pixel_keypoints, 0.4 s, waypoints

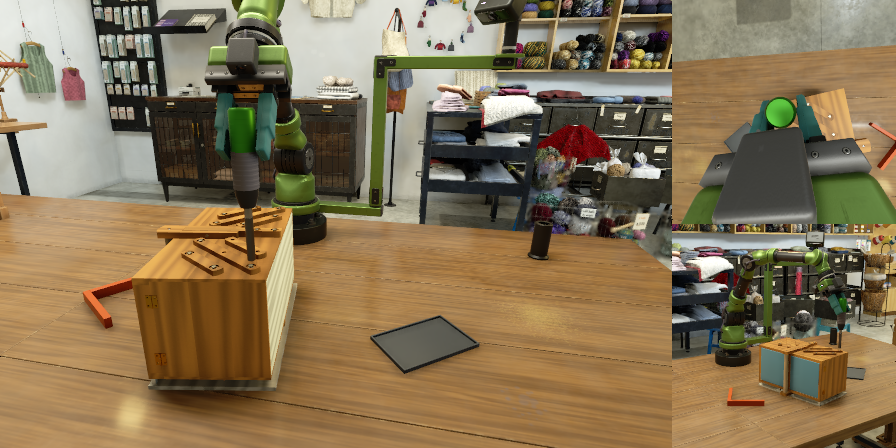R -108 -91 474, -3 96 -27, -100 -1 7, 35. Camera 400, 1 -95 -33

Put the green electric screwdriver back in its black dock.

R418244498429374499392374497
